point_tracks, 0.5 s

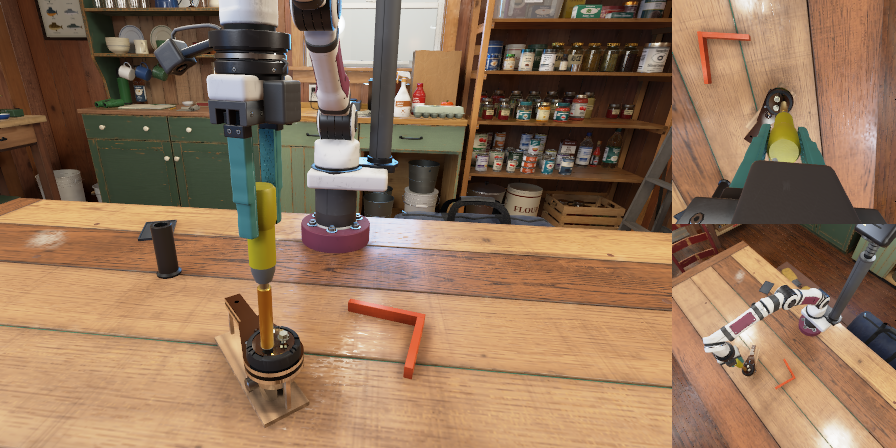R -78 -6 389, -2 93 38, -38 34 -86, 34. Camera 395, 1 -93 -38
0: (252.8, 94.8, 0.344)
1: (273.5, 209.1, 0.413)
2: (244.6, 226.4, 0.366)

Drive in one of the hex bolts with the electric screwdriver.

0: (253.1, 101.5, 0.346)
1: (270.9, 215.8, 0.410)
2: (247.4, 230.2, 0.372)
